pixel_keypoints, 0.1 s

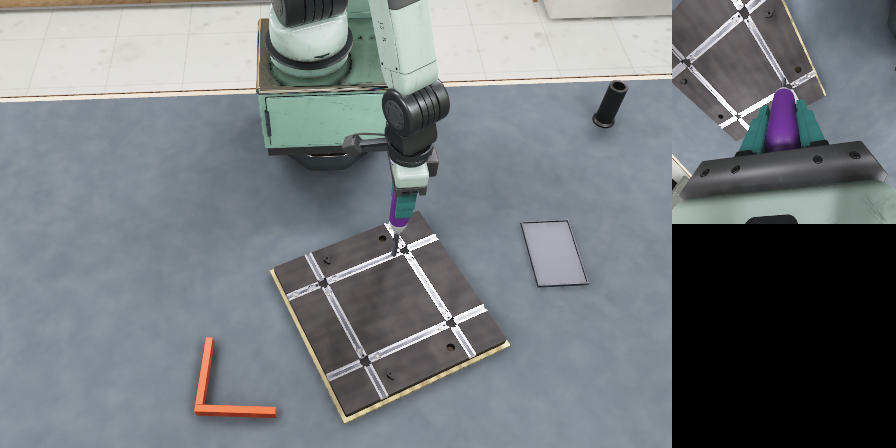R 112 -38 1120, 0 58 81, -9 -81 58, 34. Camera 1071, 0 -58 -81

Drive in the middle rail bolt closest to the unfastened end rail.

R571395503566482505562450500
